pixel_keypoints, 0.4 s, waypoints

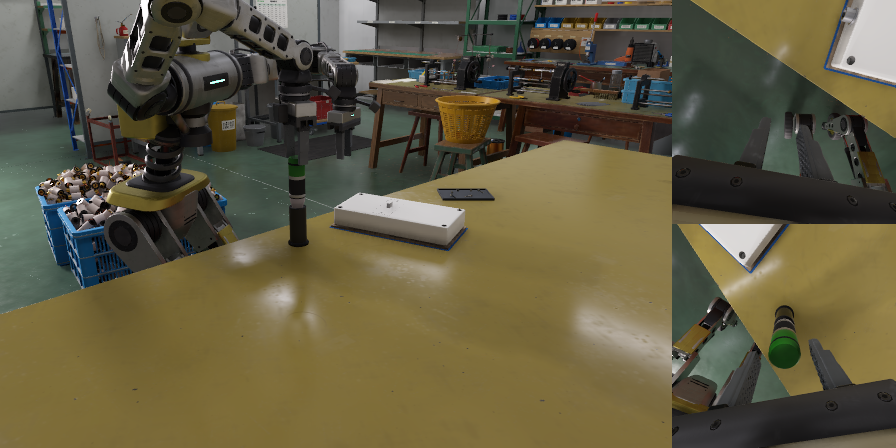R -86 -149 1176, 0 93 36, 47 32 -82, 58. L 22 -197 1502, 0 93 36, -47 32 -82, 32. Base. Camera 490, 0 -93 -36

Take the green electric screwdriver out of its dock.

R458351517454425516467439517 L507328500503396500511390500 B500500500
